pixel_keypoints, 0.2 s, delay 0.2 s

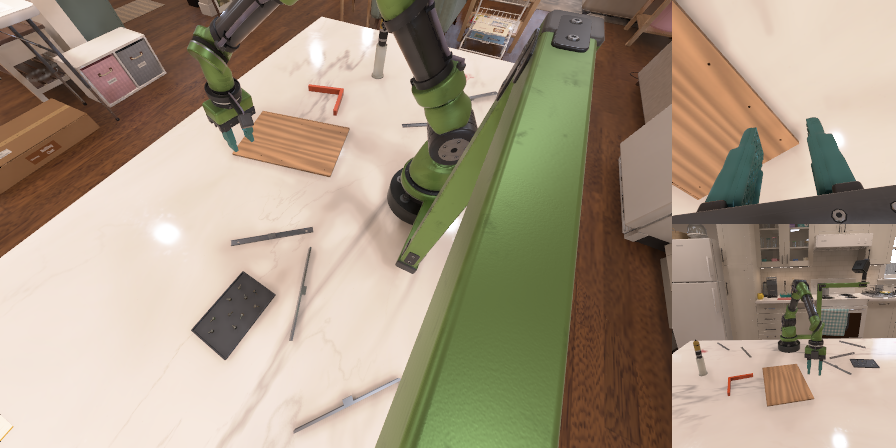R -248 -218 626, -11 41 90, -67 64 -38, 40. Camera 530, 0 -50 -87

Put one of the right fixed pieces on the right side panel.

R393350410422403421399418429
